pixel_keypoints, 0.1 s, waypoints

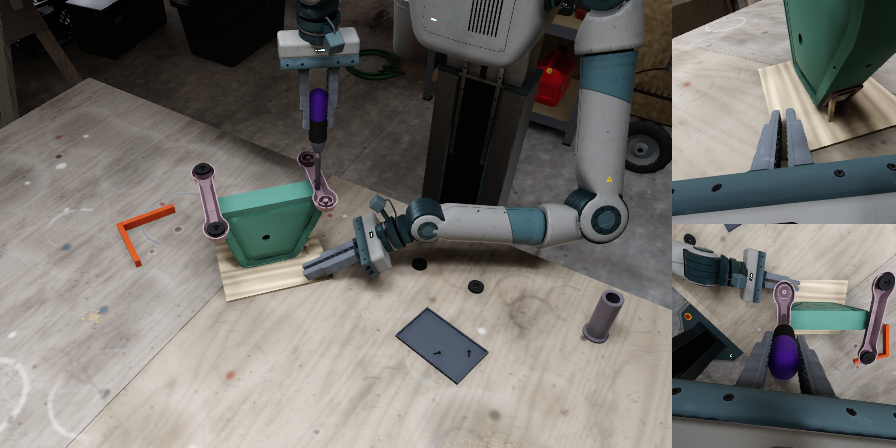R -33 -186 1100, -3 71 70, -99 9 -13, 32. L -53 96 1267, -88 40 24, -11 -69 71, 8. Base. Camera 976, 0 -72 -70

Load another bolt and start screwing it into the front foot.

R480257499491345499468348500 L525546512476573519477591516 B500500499
